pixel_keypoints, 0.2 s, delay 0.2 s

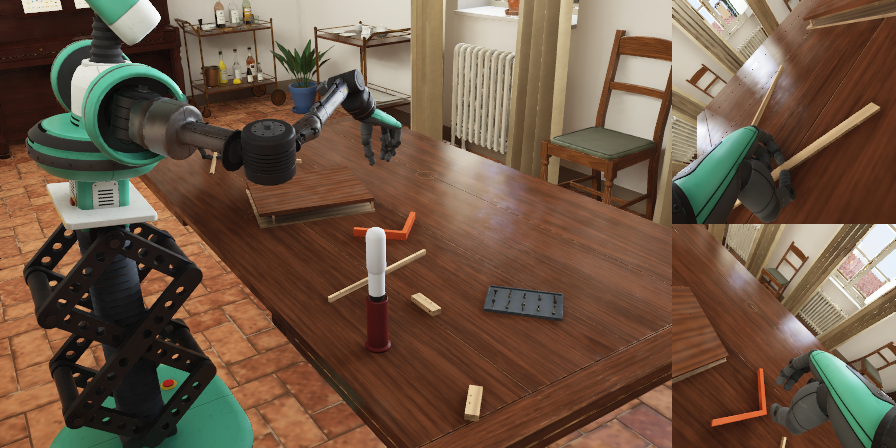R 101 -158 1549, 5 91 42, 76 -31 57, 26, tips 15 27 124, 24 67 126, 6 68 125, -10 40 66, -21 39 60. L -413 -216 2238, 4 91 41, -99 8 -8, 1, tips 18 -36 106, 18 -58 107, 6 -45 63, -10 -43 56, -22 -42 51. Base. Camera 706, -4 -91 -41

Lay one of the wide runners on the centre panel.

R512319517514396518527383521t500500500i500500500m500500500r499500500l500500500 L376341489378393487381392487t501496499i501506497m500500501r500501500l500500500
